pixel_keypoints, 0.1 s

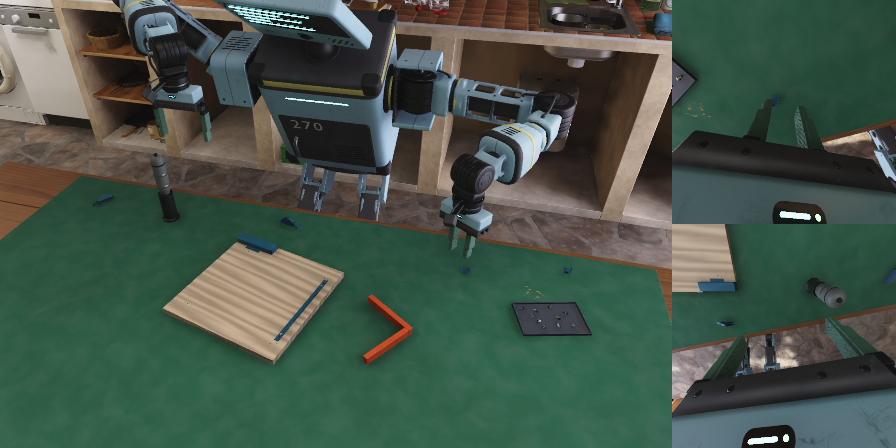R -377 -228 1320, 1 80 60, -96 -16 23, 110. L 296 58 1258, 1 80 60, -64 -45 62, 32. Base. Camera 889, -1 -80 -60

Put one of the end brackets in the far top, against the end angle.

R340295500373368500327359500 L637474509621527510640545506 B500500500
